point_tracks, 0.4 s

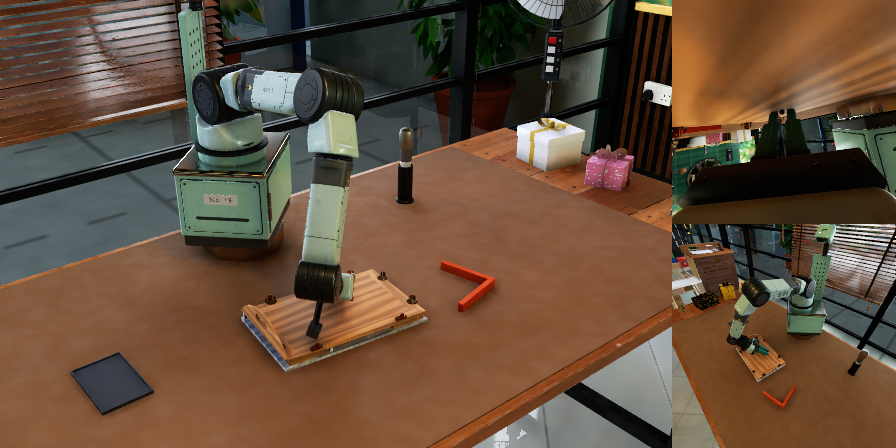R -1 135 1589, 14 15 98, -99 -5 15, 11. Camera 875, -2 -89 -45
0: (325.7, 284.5, 1.472)
1: (341.9, 289.3, 1.587)
2: (326.9, 288.3, 1.591)

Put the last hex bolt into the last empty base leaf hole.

0: (325.7, 284.5, 1.472)
1: (340.1, 289.1, 1.587)
2: (328.7, 288.4, 1.591)
